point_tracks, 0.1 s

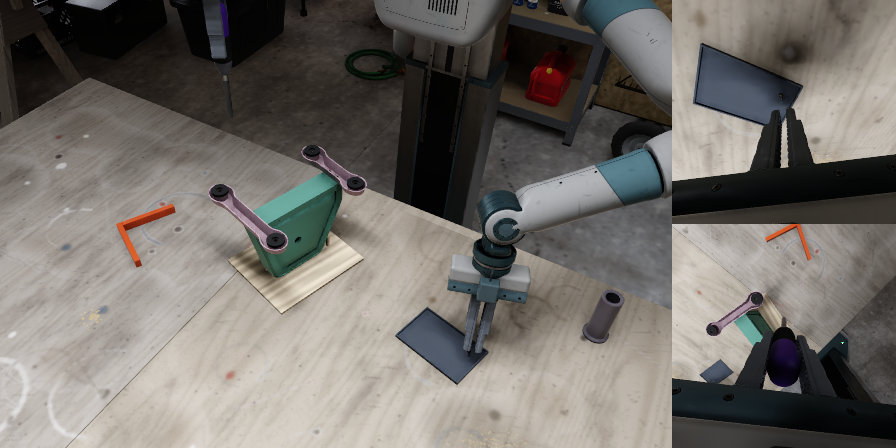R -198 -307 1051, 0 72 69, 1 -69 72, 33. L 247 213 1102, -6 86 50, 98 16 -15, 8. Base. Camera 976, 0 -72 -70
0: (210.0, -26.6, 0.968)
1: (217.3, 51.2, 1.032)
2: (221.9, 36.2, 1.070)
10: (485.0, 287.5, 1.043)
11: (480.5, 343.3, 1.100)
12: (464.6, 340.3, 1.105)
base: (0.000, 0.000, 0.000)

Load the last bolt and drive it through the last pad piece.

0: (210.0, -27.3, 0.967)
1: (217.8, 49.2, 1.035)
2: (221.5, 37.0, 1.066)
10: (484.7, 287.7, 1.043)
11: (480.5, 343.5, 1.100)
12: (464.1, 340.4, 1.105)
